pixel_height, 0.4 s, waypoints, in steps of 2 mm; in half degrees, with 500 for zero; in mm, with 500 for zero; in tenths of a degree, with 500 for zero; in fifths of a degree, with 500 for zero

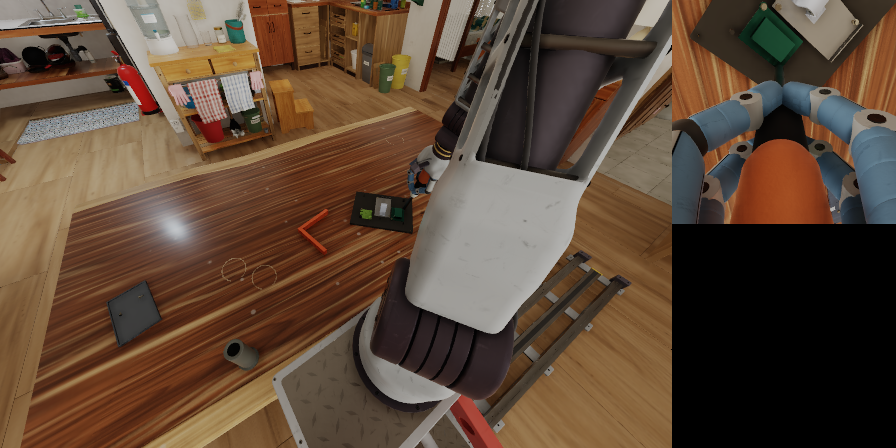R 258 464 543, -10 97 23, -50 -25 83, 0, tips 20 -7 145, 18 5 145, -18 5 145, -18 -9 146. Base. Head -34 50. Camera 1370, 0 77 64, 100 0 0

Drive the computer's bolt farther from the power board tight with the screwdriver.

R414181454486500495501t499509495i500485492m500486493r500517492 E500500
